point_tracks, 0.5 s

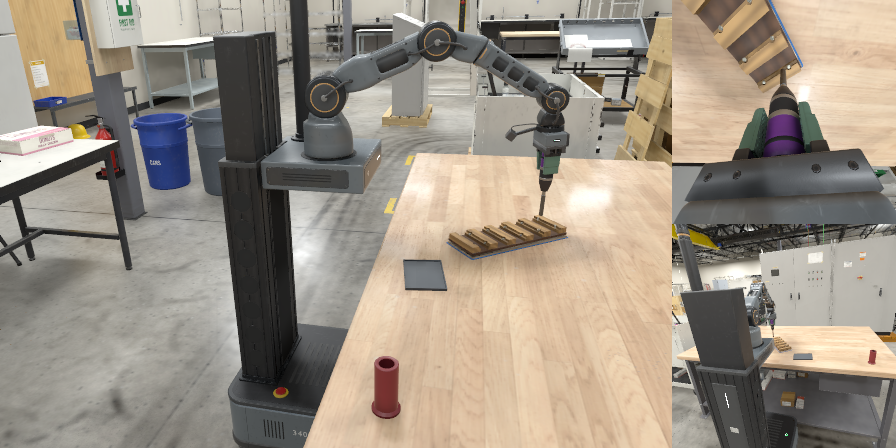R 579 -156 1461, 8 92 39, -2 -39 92, 36. Base. Camera 616, -3 -92 -38
0: (549.5, 122.7, 1.415)
1: (550.4, 169.1, 1.436)
2: (542.5, 163.3, 1.487)
base: (0.000, 0.000, 0.000)

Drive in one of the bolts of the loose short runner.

0: (547.4, 123.9, 1.426)
1: (547.6, 169.3, 1.452)
2: (541.2, 164.6, 1.493)
